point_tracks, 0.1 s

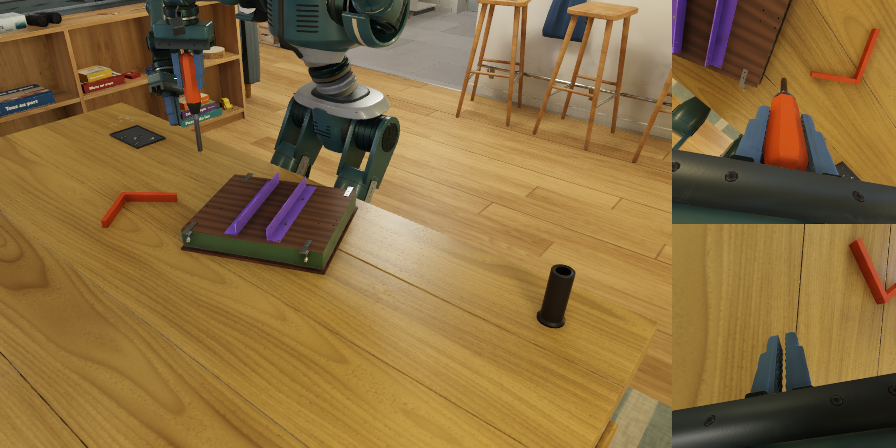R -427 -275 1499, 16 98 6, -36 11 -93, 6. L -306 -300 1190, 0 85 53, -100 -5 8, 30. Base. Camera 661, 0 -85 -52
0: (166.1, 74.7, 1.493)
1: (177.3, 120.0, 1.511)
2: (171.3, 119.5, 1.487)
10: (181.9, 21.8, 1.126)
11: (178.3, 80.4, 1.192)
12: (201.6, 81.2, 1.188)
base: (0.000, 0.000, 0.000)

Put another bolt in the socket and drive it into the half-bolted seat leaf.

0: (158.8, 75.0, 1.514)
1: (166.2, 120.3, 1.551)
2: (162.5, 120.4, 1.523)
10: (177.9, 31.5, 1.090)
11: (181.3, 91.7, 1.154)
12: (191.3, 92.1, 1.152)
